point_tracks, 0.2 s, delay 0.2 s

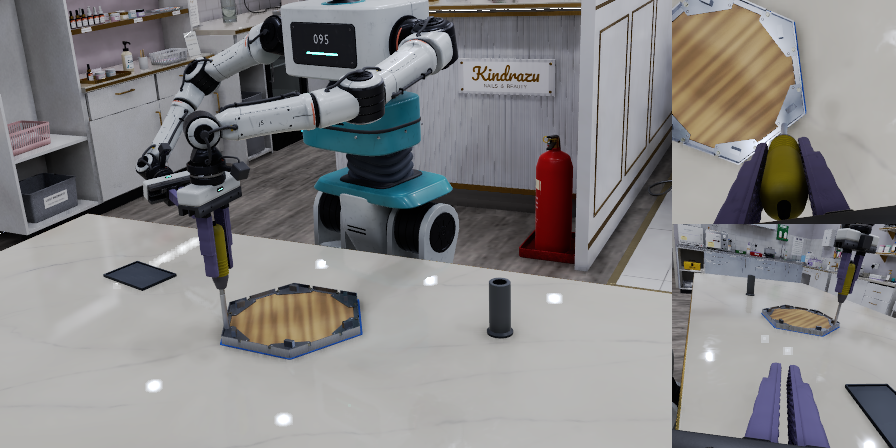R -339 -31 2029, 58 45 -68, -81 25 -53, 8. L -217 78 1555, 7 94 33, -48 33 -81, 34. Base. Camera 721, -7 -94 -34
0: (173.2, 189.6, 2.111)
1: (200.5, 208.9, 2.036)
2: (190.2, 211.7, 2.022)
10: (210.4, 203.8, 1.515)
11: (209.5, 270.3, 1.533)
12: (226.7, 259.7, 1.577)
base: (0.000, 0.000, 0.000)

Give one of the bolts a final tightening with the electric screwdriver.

0: (173.2, 189.8, 2.110)
1: (200.7, 209.1, 2.036)
2: (189.9, 212.0, 2.021)
10: (210.3, 203.7, 1.516)
11: (221.1, 268.7, 1.536)
12: (215.4, 261.1, 1.574)
